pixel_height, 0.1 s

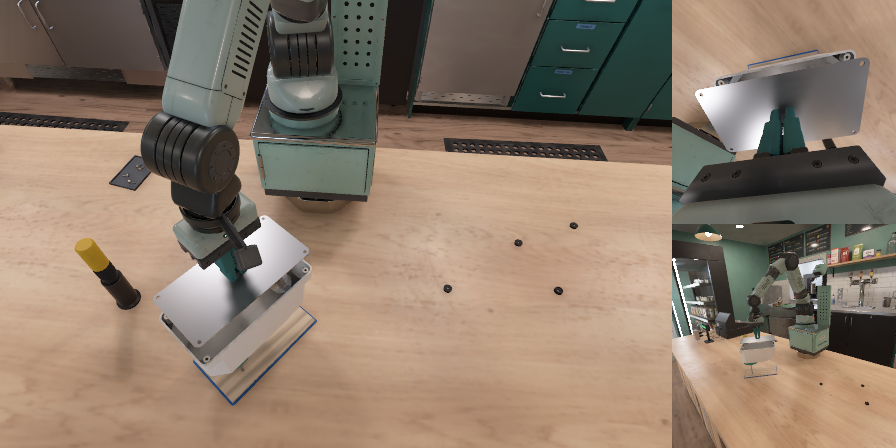R -148 499 318, -1 100 1, -67 0 -74, 8. Camera 756, 1 78 63, 100 -1 0

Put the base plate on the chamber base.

R233276236502499502492
